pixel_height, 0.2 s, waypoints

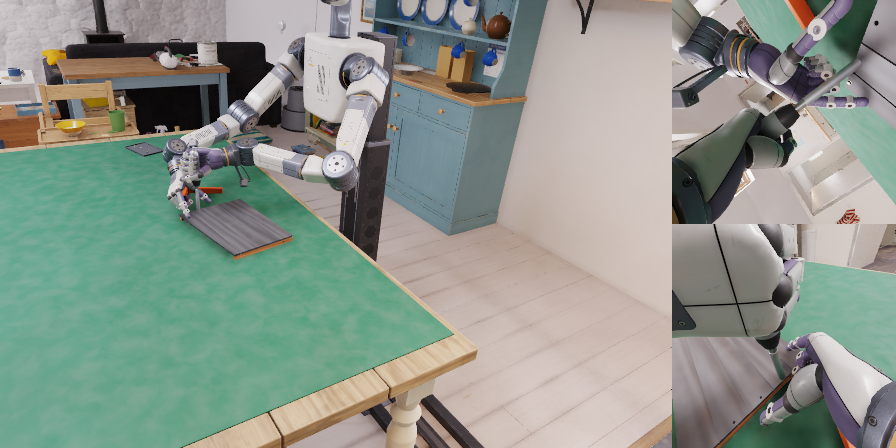R -403 705 1408, 66 73 -21, -33 2 -94, 73, tips 15 -12 123, 17 107 123, 7 44 74, -10 40 66, -21 39 59. L -429 573 1350, -48 10 -87, 87 -10 -49, 0, tips 35 -64 103, 20 -38 68, 5 -37 68, -9 -33 62, -22 -32 59. Base. Camera 733, 3 46 89, 100 -6 0

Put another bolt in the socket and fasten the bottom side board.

R197209020503500499501t500500500i492501499m500500500r500500500l500500500 L180174162500500499500t499498499i502492488m500492490r499491494l500491488 B500500500
